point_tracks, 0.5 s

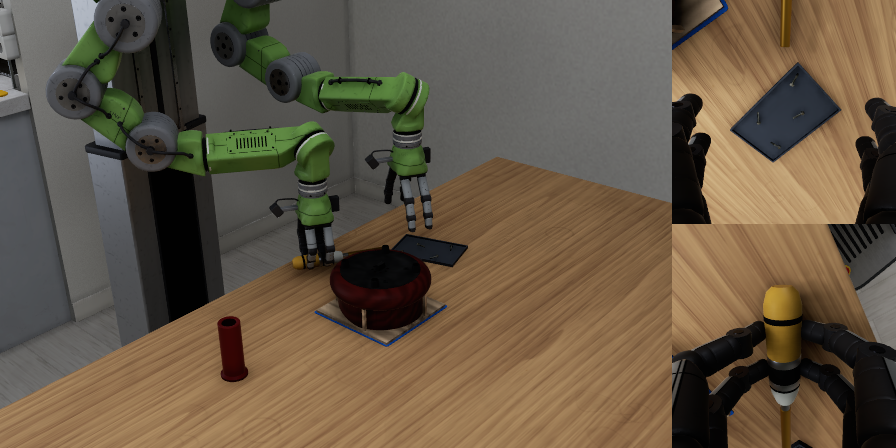R -41 72 1821, 4 91 42, -27 -40 88, 22, tips 19 -19 145, 18 19 145, -18 19 145, -18 -19 145. L 152 -29 1834, 4 90 43, -28 -40 87, 126, tips 19 74 147, 18 -74 147, -18 -74 147, -18 74 147. Base. Camera 883, -4 -90 -43
0: (312.7, 204.9, 1.770)
1: (318.0, 261.4, 1.802)
2: (313.0, 252.7, 1.839)
3: (0.019, -0.019, 0.145)
4: (0.018, 0.019, 0.145)
5: (-0.018, 0.019, 0.145)
6: (-0.018, -0.019, 0.145)
10: (406.4, 156.3, 1.782)
11: (395.1, 196.1, 1.897)
12: (419.1, 223.0, 1.770)
13: (0.019, 0.074, 0.147)
14: (0.018, -0.074, 0.147)
15: (-0.018, -0.074, 0.147)
16: (-0.018, 0.074, 0.147)
base: (0.000, 0.000, 0.000)

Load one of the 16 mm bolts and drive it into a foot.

0: (309.9, 204.7, 1.769)
1: (314.7, 259.6, 1.808)
2: (311.5, 254.0, 1.832)
3: (0.018, 0.009, 0.131)
4: (0.018, -0.020, 0.122)
5: (-0.018, -0.021, 0.121)
6: (-0.018, 0.021, 0.120)
10: (406.6, 157.0, 1.783)
11: (396.6, 197.1, 1.897)
12: (418.1, 223.3, 1.774)
13: (0.019, 0.067, 0.147)
14: (0.018, -0.067, 0.147)
15: (-0.018, -0.067, 0.147)
16: (-0.018, 0.067, 0.147)
